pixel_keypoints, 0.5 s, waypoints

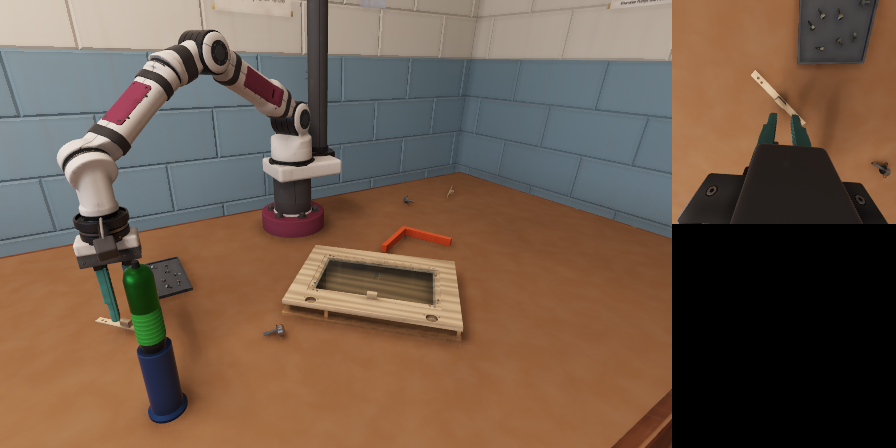R -344 142 609, -2 91 41, 90 -16 41, 20. Camera 426, 2 -91 -40

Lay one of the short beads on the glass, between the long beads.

R270525515275631501298613526
